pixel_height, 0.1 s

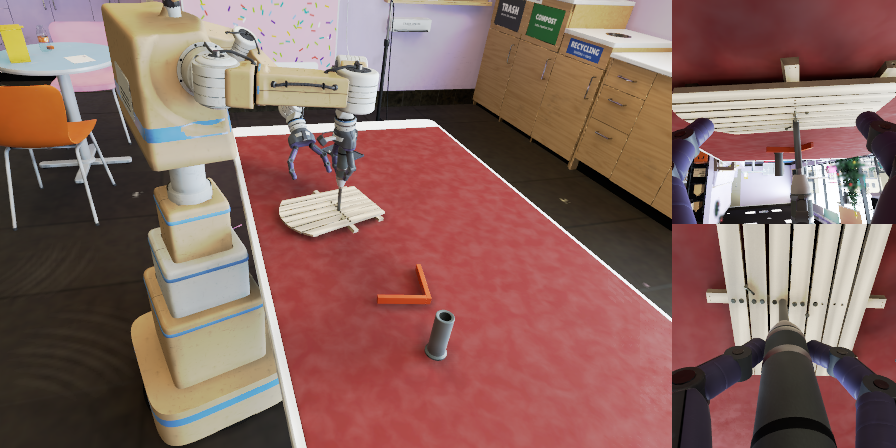R 56 611 1183, 1 100 5, -51 -4 86, 25, tips 0 -20 145, 0 22 146. L -39 684 1324, 34 70 -62, 88 -1 47, 109, tips 0 63 146, 0 -62 147. Base. Camera 758, 3 56 83, 100 -6 0

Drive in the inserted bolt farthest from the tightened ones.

R341174142500500500485t500525489i500462481 L310171074500500500499t500500500i500500500 B500500500
